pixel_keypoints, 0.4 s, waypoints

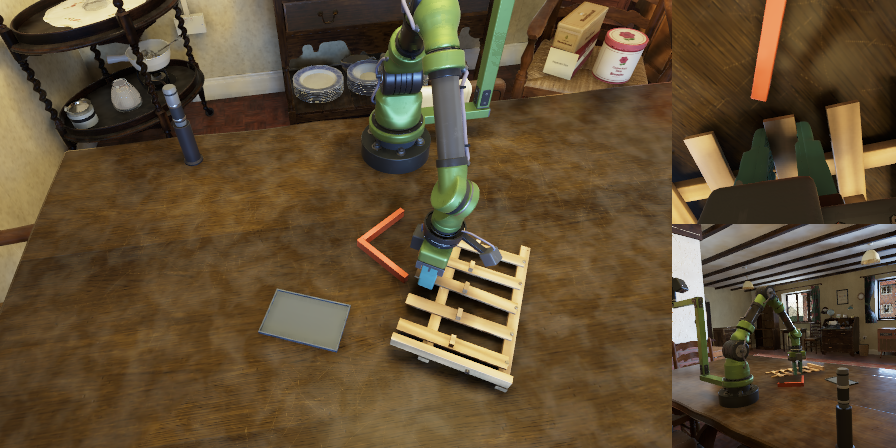R 176 97 871, -2 64 76, 42 -69 59, 22. Camera 1508, -4 -67 -74

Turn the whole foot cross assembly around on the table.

R597517500583582507587570492
